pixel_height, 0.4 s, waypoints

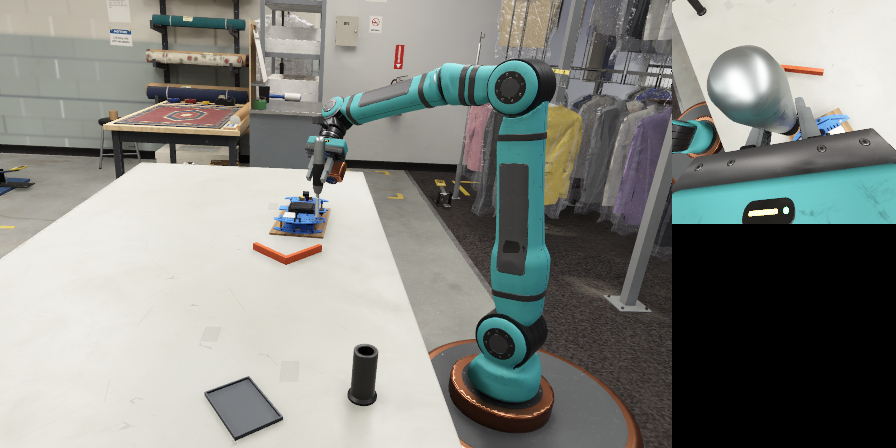R -35 349 1337, -24 68 -69, -94 0 33, 32. Base. Camera 534, 2 34 94, 100 -5 0

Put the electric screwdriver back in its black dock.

R323182209500501500469 B500500500
